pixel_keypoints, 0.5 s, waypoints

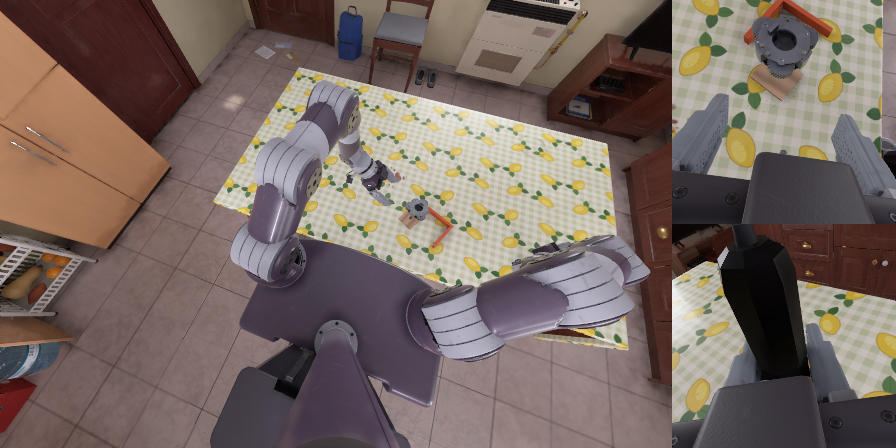R 772 92 742, 91 -21 35, 34 87 -35, 38. L 201 -122 836, 69 47 55, -33 88 -35, 94. Base. Camera 913, 0 -37 -93

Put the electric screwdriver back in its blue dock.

R704556521720532517730551523 L533421500549471497556430502
